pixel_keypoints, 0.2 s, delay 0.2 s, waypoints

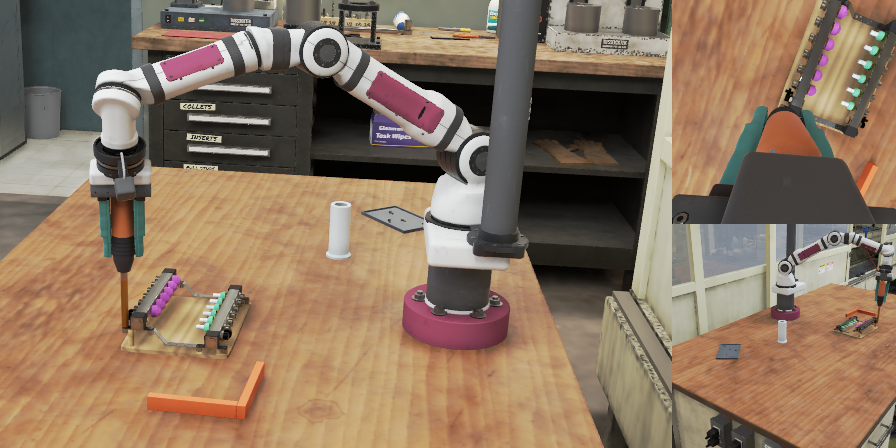R -306 34 1419, -9 82 56, 98 -1 18, 32. Camera 652, 5 -95 -31

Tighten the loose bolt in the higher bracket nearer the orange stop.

R285422498281528501296528496
